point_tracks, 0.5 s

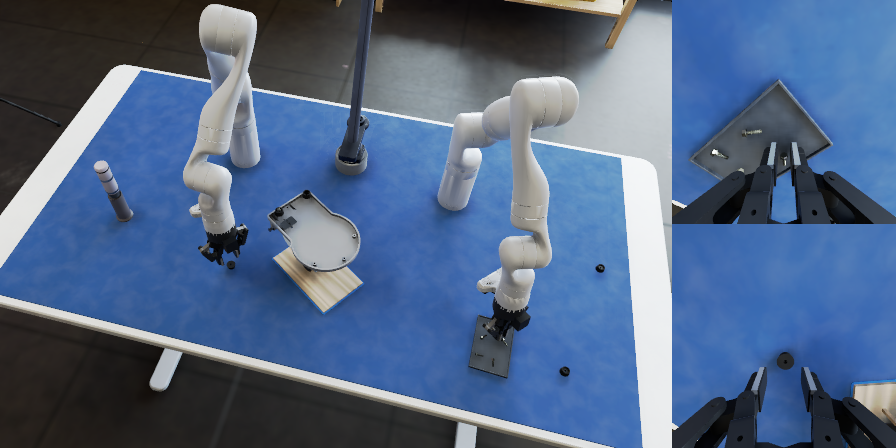R -288 81 1474, -1 59 81, 81 -46 35, 38. L 415 268 1389, 6 68 73, 85 -42 32, 14. Camera 1309, 2 -59 -81
0: (219.7, 227.2, 1.378)
1: (216.9, 258.9, 1.464)
2: (236.3, 248.3, 1.485)
10: (508.6, 302.8, 1.301)
11: (505.5, 326.8, 1.394)
12: (495.4, 333.3, 1.383)

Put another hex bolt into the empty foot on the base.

0: (219.7, 227.2, 1.378)
1: (217.0, 258.9, 1.464)
2: (236.3, 248.3, 1.485)
10: (507.6, 304.3, 1.307)
11: (503.6, 328.8, 1.399)
12: (495.6, 334.0, 1.391)
